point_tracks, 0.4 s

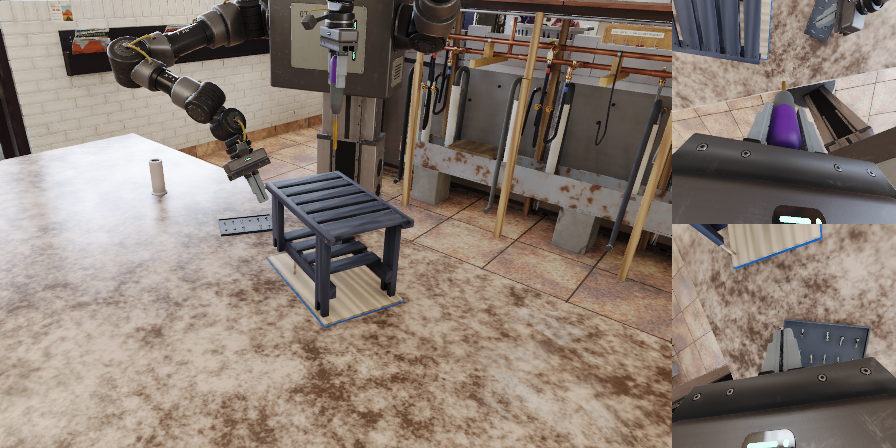R -195 -70 1343, 41 90 17, -80 44 -41, 2. L 2 -342 1209, -4 90 44, -42 -42 81, 33. Base. Camera 624, 3 -90 -44
0: (241.8, 155.0, 1.323)
1: (265.1, 194.8, 1.347)
2: (258.1, 198.3, 1.338)
10: (337.8, 26.3, 1.156)
11: (331.3, 77.9, 1.230)
12: (340.4, 82.0, 1.187)
base: (0.000, 0.000, 0.000)

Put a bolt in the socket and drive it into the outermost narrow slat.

0: (240.8, 148.0, 1.338)
1: (276.7, 173.8, 1.323)
2: (271.6, 177.3, 1.310)
10: (312.1, 21.6, 1.189)
11: (309.6, 73.3, 1.250)
12: (312.7, 74.7, 1.233)
base: (0.000, 0.000, 0.001)
